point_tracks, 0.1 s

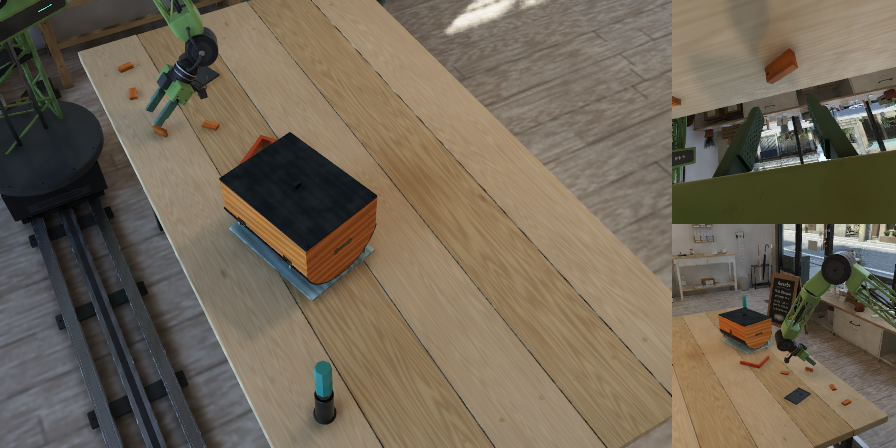R -505 -297 1935, -61 72 33, 49 67 -55, 56. Base. Camera 1368, -1 -63 -77
0: (175.9, 81.6, 1.896)
1: (147.8, 107.7, 1.956)
2: (157.5, 123.9, 1.914)
base: (0.000, 0.000, 0.000)

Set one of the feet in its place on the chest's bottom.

0: (175.4, 79.5, 1.907)
1: (147.6, 109.1, 1.957)
2: (161.4, 123.5, 1.919)
